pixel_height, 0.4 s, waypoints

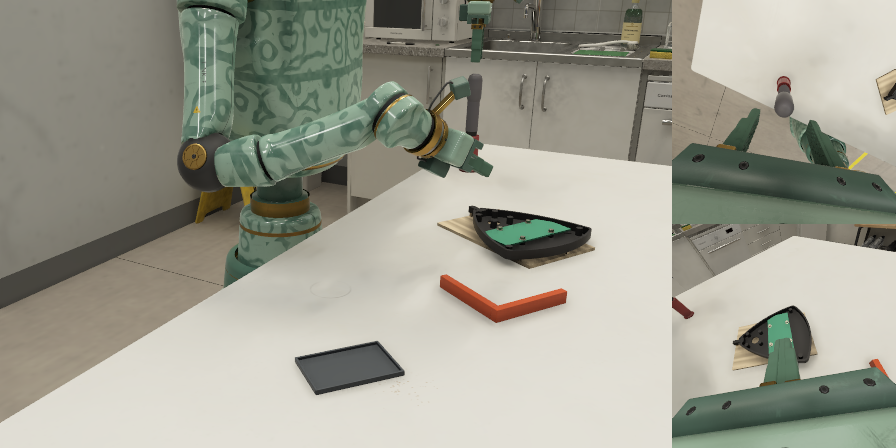R 234 291 1054, 75 50 44, 51 0 -86, 0. L 327 179 1630, -1 100 -1, -25 -1 -97, 64. Base. Camera 455, 0 34 94, 100 0 0

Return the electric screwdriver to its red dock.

R482167164500500500540 L476055275500500500500 B500500500
